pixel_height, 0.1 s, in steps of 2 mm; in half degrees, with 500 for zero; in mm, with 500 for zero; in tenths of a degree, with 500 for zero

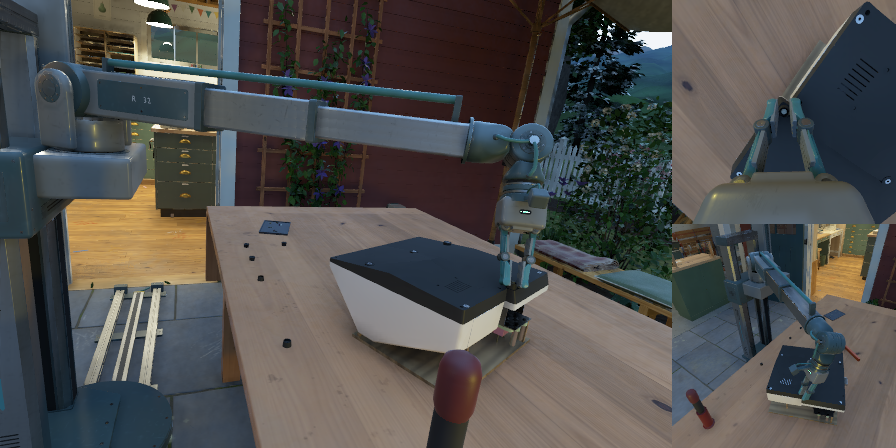R 326 236 622, -6 93 -37, -98 1 17, 15. Base. Camera 1163, 3 26 96, 100 -10 0

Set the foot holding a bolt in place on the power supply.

R513278462500500500515 B500500500
